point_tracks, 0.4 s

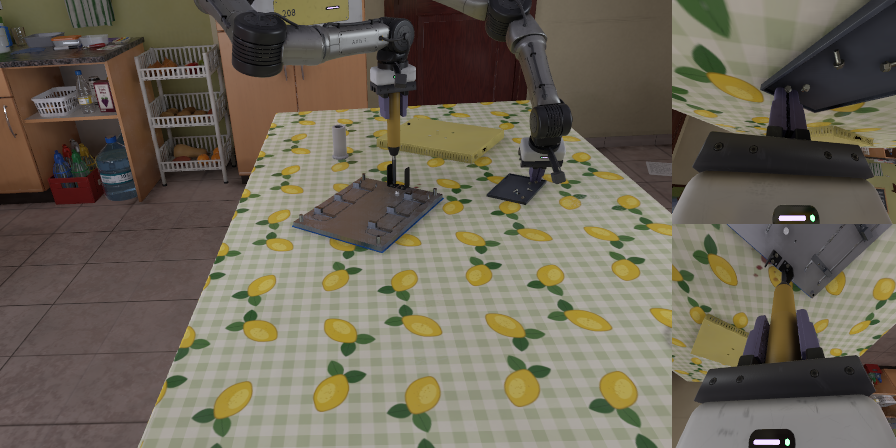R 136 -267 1282, 6 88 46, -97 17 -20, 31. L 498 -125 1352, 10 61 79, -99 0 12, 2. Base. Camera 571, -6 -88 -47
0: (391.7, 58.2, 1.226)
1: (402.5, 108.7, 1.287)
2: (382.0, 111.5, 1.277)
10: (544.3, 137.6, 1.257)
11: (529.9, 172.9, 1.353)
12: (538.8, 172.7, 1.350)
base: (0.000, 0.000, 0.000)

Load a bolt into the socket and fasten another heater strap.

0: (391.4, 60.4, 1.230)
1: (395.7, 111.6, 1.287)
2: (387.8, 112.7, 1.283)
10: (544.5, 132.4, 1.253)
11: (530.4, 168.1, 1.349)
12: (538.8, 167.9, 1.346)
